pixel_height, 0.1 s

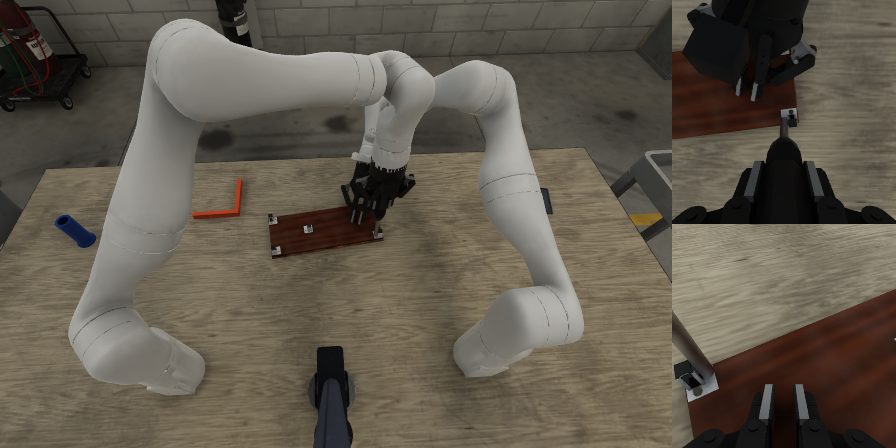R 61 774 537, -23 61 -75, -96 0 29, 13. L 109 635 483, 0 100 0, 100 0 5, 28. Camera 813, 0 84 55, 100 0 0

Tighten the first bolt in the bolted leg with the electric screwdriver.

R357214038500500500500 L380201172500500500472
